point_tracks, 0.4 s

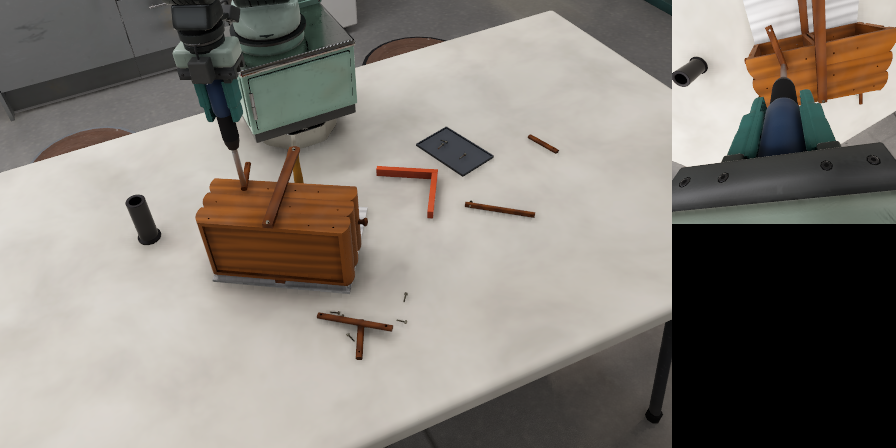R -186 -187 1065, 12 74 66, 97 3 -22, 34. Camera 920, -8 -71 -70
0: (204.4, 43.9, 0.985)
1: (207.8, 110.7, 1.070)
2: (238.4, 110.6, 1.059)

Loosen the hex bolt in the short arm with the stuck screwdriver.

0: (202.6, 49.9, 0.991)
1: (218.7, 114.5, 1.075)
2: (230.0, 114.2, 1.070)
